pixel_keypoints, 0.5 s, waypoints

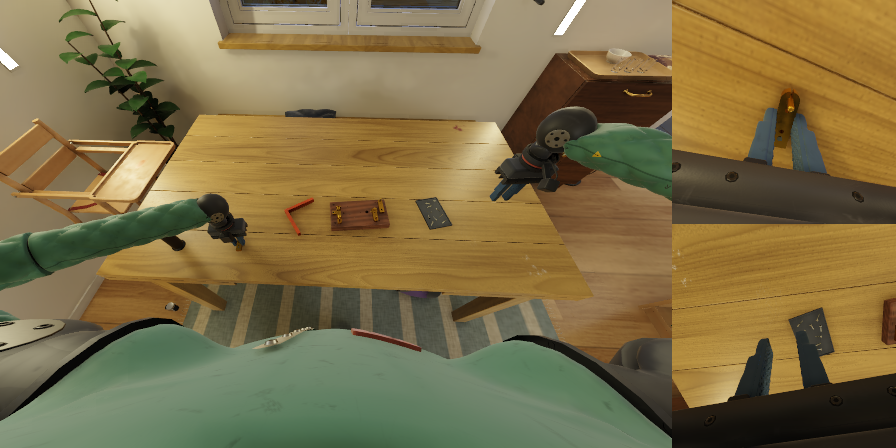R 469 -80 637, -1 54 84, -100 5 -4, 26. L -361 67 833, 1 54 84, 99 -10 5, 17. Camera 763, 0 -54 -84

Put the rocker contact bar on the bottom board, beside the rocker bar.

R694408501671456501655457501 L432464470444494473438494475
